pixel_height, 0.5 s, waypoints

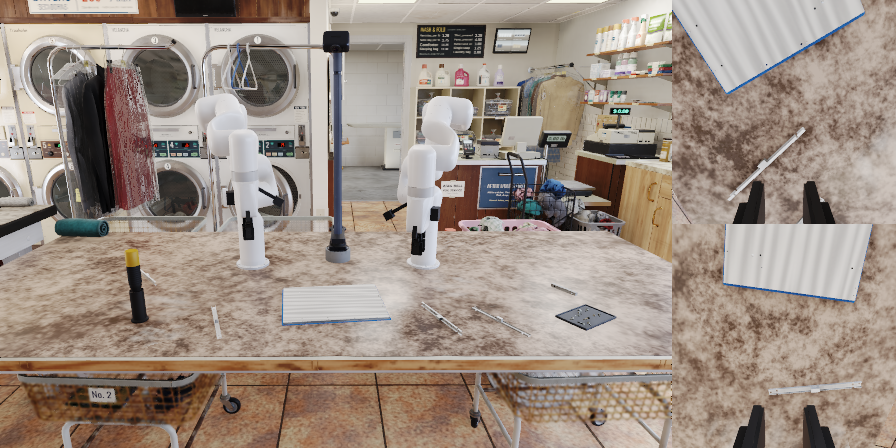R -259 376 1277, 0 100 1, 23 1 -97, 26. L 241 420 1266, 0 100 0, 40 0 92, 26. Camera 627, 0 27 96, 100 0 0

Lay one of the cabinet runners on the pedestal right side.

R233259173500573501500 L425262160499425500500
